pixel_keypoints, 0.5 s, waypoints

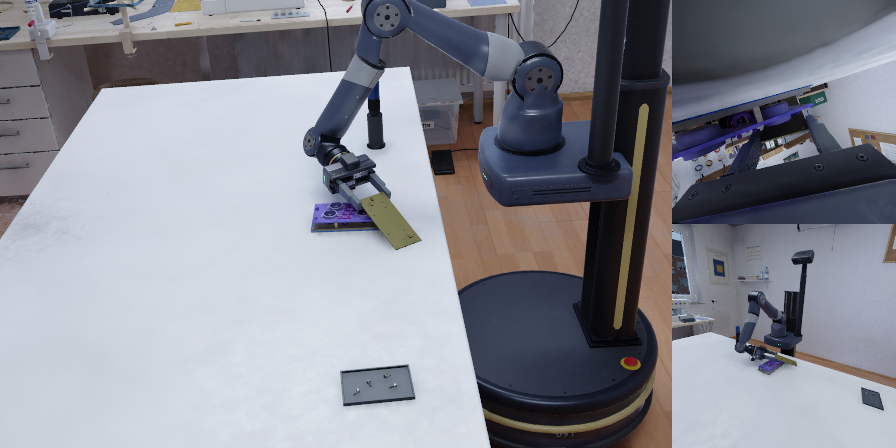R 76 -55 1757, 49 59 -64, 87 -31 39, 63. Base. Camera 900, -8 -86 -51

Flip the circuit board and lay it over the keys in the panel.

R506405495520456495549444495 B500500500
